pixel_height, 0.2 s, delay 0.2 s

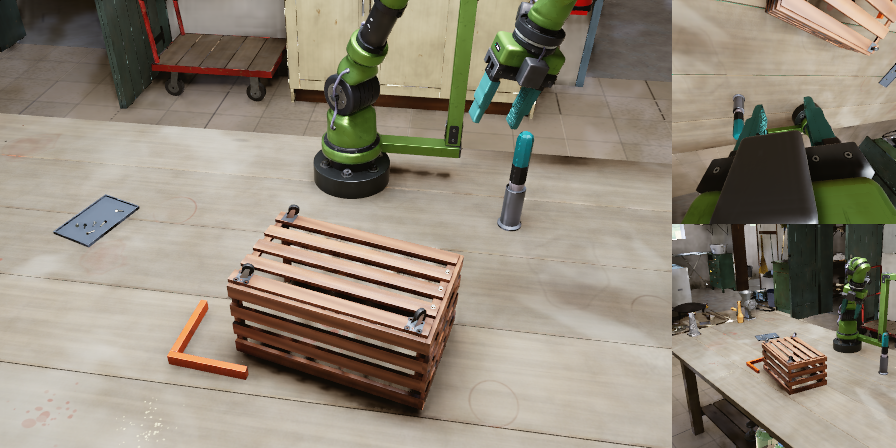R 240 473 886, -27 96 9, -96 -26 -14, 54. Camera 805, -1 61 79, 100 1 0

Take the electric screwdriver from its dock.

R503093347509454473500
